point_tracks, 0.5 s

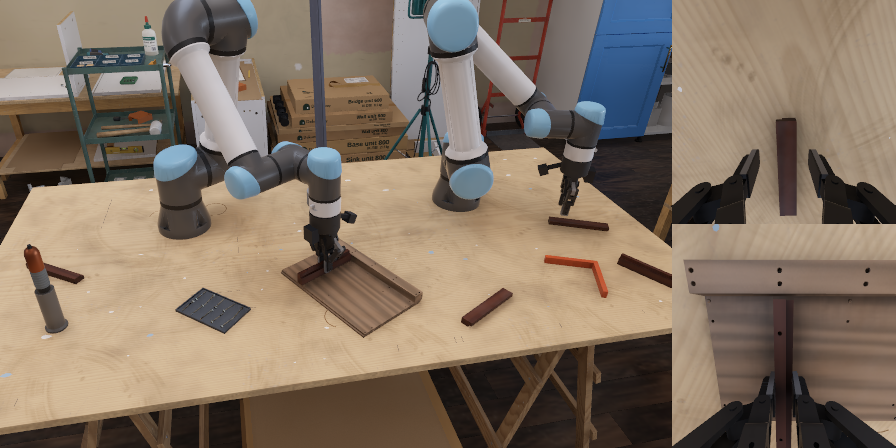R -28 94 1373, -1 85 53, 66 40 -64, 15. L 663 -59 1583, -2 85 53, 25 -51 82, 53. Camera 1615, 1 -85 -53
0: (323.9, 219.8, 1.309)
1: (319.6, 257.3, 1.384)
2: (328.5, 263.5, 1.362)
10: (574.1, 165.4, 1.519)
11: (562.4, 196.9, 1.613)
12: (564.8, 208.9, 1.552)

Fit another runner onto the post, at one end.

0: (324.1, 219.7, 1.309)
1: (321.6, 258.6, 1.379)
2: (326.7, 262.1, 1.366)
10: (573.1, 170.3, 1.532)
11: (561.8, 201.6, 1.624)
12: (564.8, 213.2, 1.566)
